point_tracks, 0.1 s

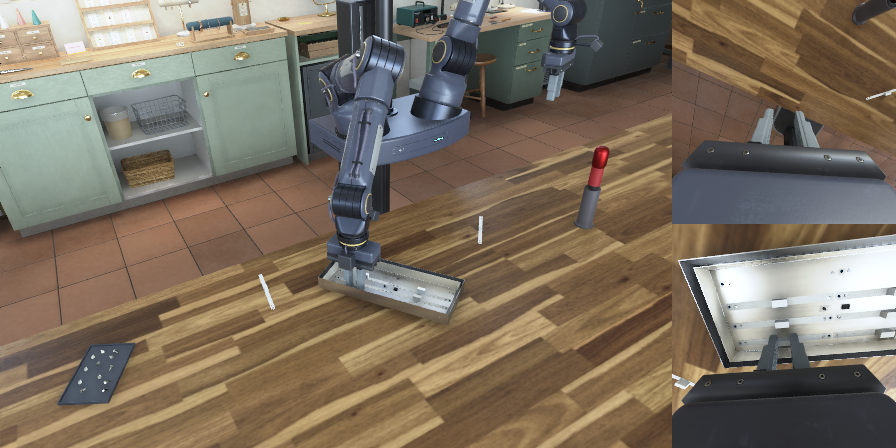R 44 141 1124, 6 84 53, 88 20 -42, 17. L 634 -379 1424, 5 85 53, -65 43 -63, 30. Base. Camera 742, -6 -85 -53
0: (352.1, 241.4, 1.060)
1: (346.9, 282.3, 1.132)
2: (361.6, 286.5, 1.116)
10: (560.2, 50.6, 1.361)
11: (549.2, 95.4, 1.408)
12: (555.5, 90.8, 1.440)
base: (0.000, 0.000, 0.000)

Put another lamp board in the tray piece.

0: (352.0, 241.7, 1.062)
1: (347.4, 282.8, 1.133)
2: (360.7, 286.5, 1.119)
10: (560.3, 50.5, 1.361)
11: (549.2, 95.4, 1.409)
12: (555.5, 90.8, 1.440)
